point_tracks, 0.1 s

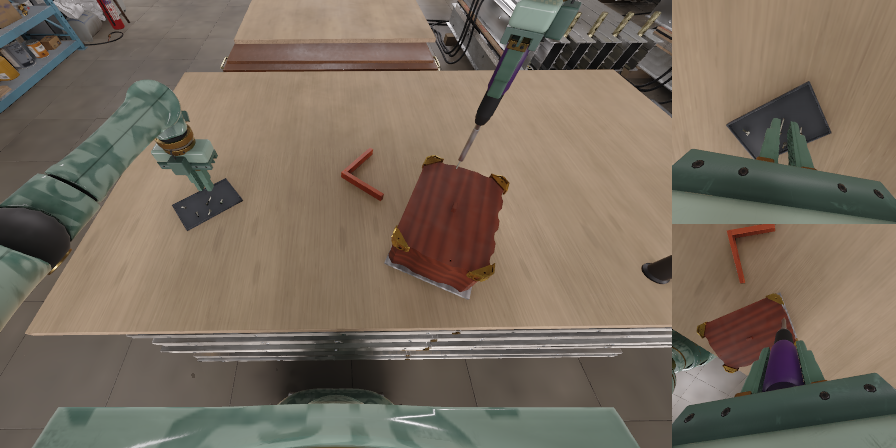R 280 -239 444, 1 56 83, 57 -68 46, 34. L -323 -96 642, 0 56 83, 100 2 -2, 12. Base. Head 0 56. Camera 526, 0 -56 -83
0: (546.0, -9.0, 0.345)
1: (494.9, 89.7, 0.432)
2: (503.9, 75.7, 0.457)
10: (179.2, 144.4, 0.543)
11: (209.9, 184.2, 0.642)
12: (197.0, 183.9, 0.642)
base: (0.000, 0.000, 0.000)
head: (0.001, 0.978)

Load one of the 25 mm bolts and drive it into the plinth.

0: (544.8, -9.8, 0.344)
1: (494.6, 88.1, 0.433)
2: (502.1, 76.6, 0.453)
10: (179.0, 144.5, 0.542)
11: (209.8, 184.2, 0.641)
12: (196.9, 183.9, 0.642)
head: (0.003, 0.976)
